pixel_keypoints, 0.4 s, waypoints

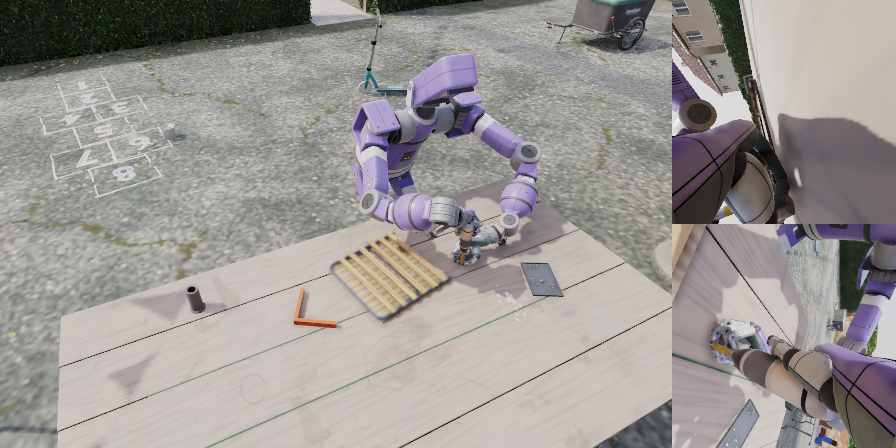R 457 45 1322, 76 63 19, 18 -48 86, 0, tips 70 93 79, 21 43 89, 5 40 76, -13 44 50. L 434 144 1464, -41 86 -31, 88 30 -37, 0, tips 18 -41 106, 19 -53 107, 7 -44 68, -10 -41 60. Base. Camera 1063, -1 -76 -64

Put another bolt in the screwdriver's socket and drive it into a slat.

R617484501644522502643518502t495502502i500498494m500501493r501502497 L634516501626562501620559501t501498500i500501500m500500499r500500500 B500501500
